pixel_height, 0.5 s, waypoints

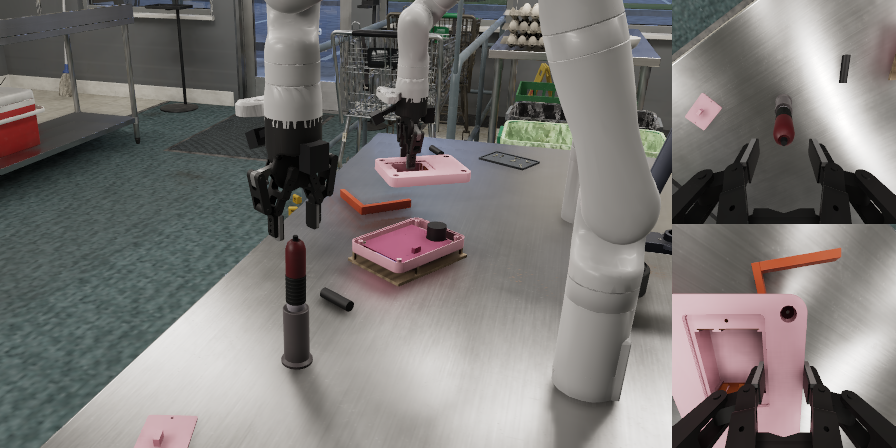R 174 456 1494, -1 100 3, -23 -3 97, 39. L -55 346 833, 0 100 1, 75 0 66, 55. Camera 579, 0 39 92, 100 0 0

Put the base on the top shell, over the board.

R421186119497464499492 L294218233
